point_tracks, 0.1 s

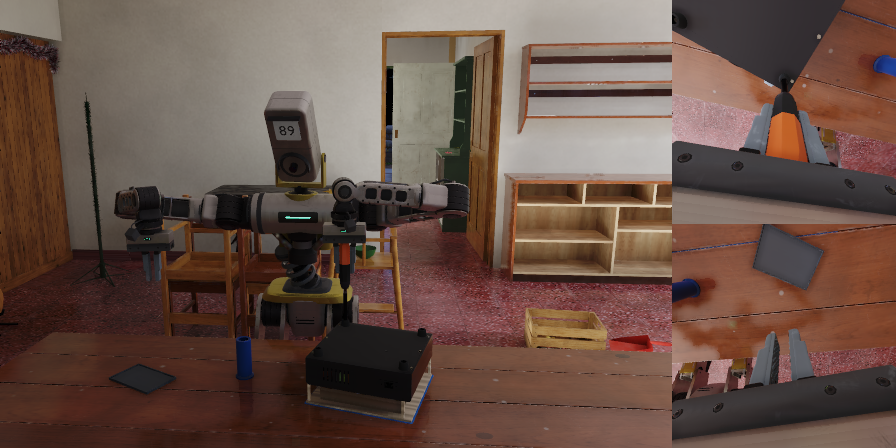R -485 138 1508, 2 98 21, -100 2 -3, 13. L 24 117 1496, 1 98 21, -100 0 7, 27. Base. Camera 702, -1 -98 -21
0: (148.7, 230.9, 1.483)
1: (158.8, 274.8, 1.509)
2: (146.2, 275.1, 1.508)
10: (343.4, 222.8, 1.471)
11: (335.1, 267.3, 1.498)
12: (352.9, 267.4, 1.494)
base: (0.000, 0.000, 0.000)

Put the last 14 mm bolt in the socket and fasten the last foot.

0: (148.7, 230.8, 1.484)
1: (158.8, 274.8, 1.509)
2: (146.2, 275.1, 1.508)
10: (343.4, 223.4, 1.471)
11: (338.7, 267.9, 1.497)
12: (349.2, 268.0, 1.495)
